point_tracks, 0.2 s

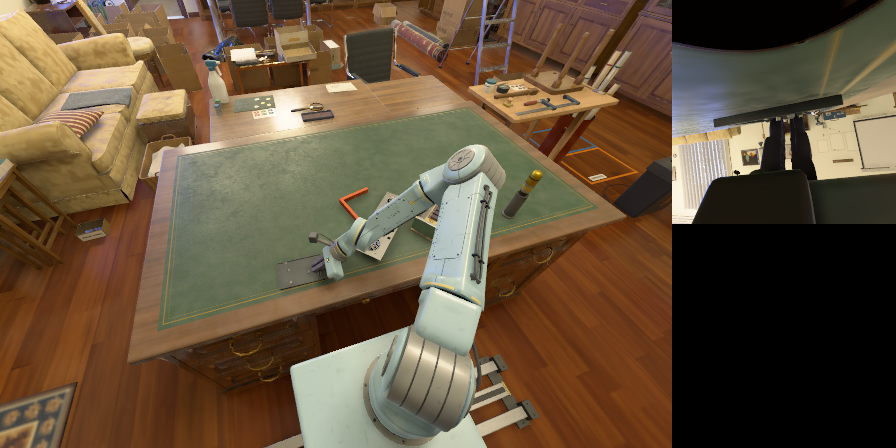R -65 134 864, -73 54 42, 18 75 -64, 6. Base. Camera 1523, 0 -65 -76
0: (342.7, 246.1, 0.814)
1: (314.0, 261.6, 0.873)
2: (315.1, 268.4, 0.856)
base: (0.000, 0.000, 0.000)

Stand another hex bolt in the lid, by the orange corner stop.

0: (342.7, 245.4, 0.811)
1: (314.1, 261.7, 0.868)
2: (314.9, 267.0, 0.855)
